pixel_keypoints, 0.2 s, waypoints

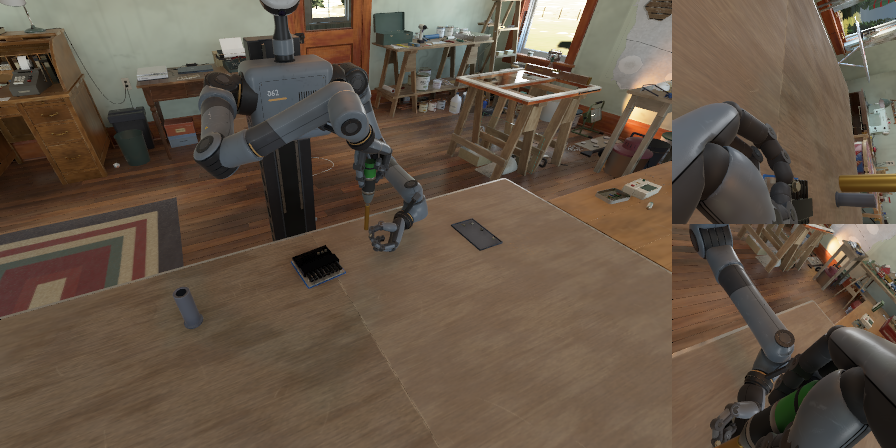R 89 -122 865, 1 80 60, 71 -43 56, 26, tips 17 17 124, 25 59 125, 6 60 124, -14 43 56. L 100 45 996, -97 5 -25, -15 -91 38, 0, tips 17 -39 107, 24 -51 109, 6 -44 68, -13 -41 61. Base. Camera 722, -2 -80 -60

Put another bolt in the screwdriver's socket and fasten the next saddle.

R535363500529431504536426495t502530493i499488495m500485493r500500500 L563516493525513495526526492t501498499i500504498m500500500r500499499 B500500500
